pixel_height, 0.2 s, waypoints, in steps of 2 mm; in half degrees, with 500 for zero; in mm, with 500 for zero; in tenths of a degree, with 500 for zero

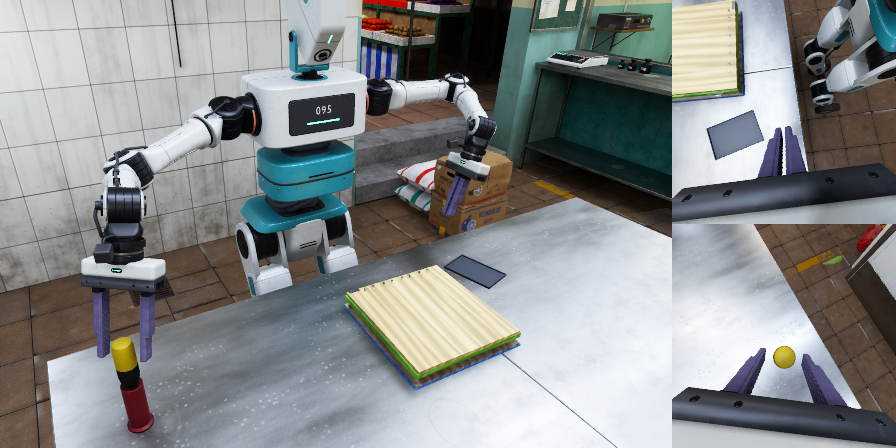R -362 616 663, -4 94 -33, -99 0 11, 66. L 352 666 1334, -29 94 -18, -51 1 86, 6. Base. Camera 1555, 1 47 88, 100 -2 0

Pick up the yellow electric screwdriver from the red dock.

R124363457500500500500 L448210444500500500502 B500500500
